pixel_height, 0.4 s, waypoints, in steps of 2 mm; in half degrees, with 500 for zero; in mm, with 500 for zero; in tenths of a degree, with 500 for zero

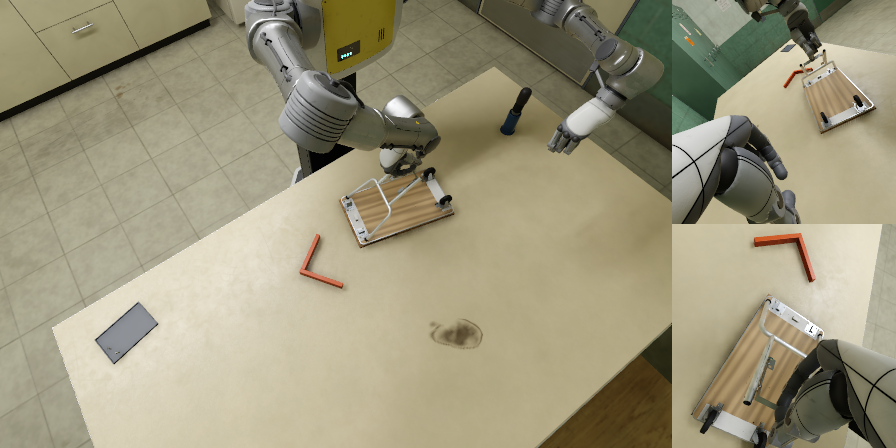R 165 947 677, 62 75 23, -74 66 -13, 0, tips 19 44 122, 21 56 122, 7 49 68, -11 47 60. L 548 896 697, 0 100 0, 83 0 56, 5, tips 17 -36 122, 19 -67 124, 7 -47 80, -11 -44 71. Base. Camera 1894, -4 88 47, 100 5 0

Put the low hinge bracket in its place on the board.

R415169467499501506500t497504498i500496498m500500500r500500500 L558146499500500500501t500500500i500500500m500500500r499500499
